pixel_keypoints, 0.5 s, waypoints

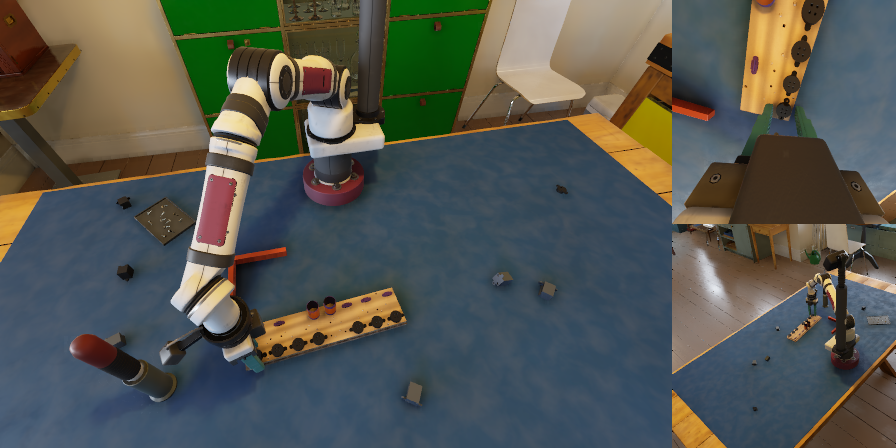R -148 239 567, 5 63 77, 42 69 -59, 32. Camera 614, -3 -64 -77

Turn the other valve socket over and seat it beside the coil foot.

R396652475413669480421710478
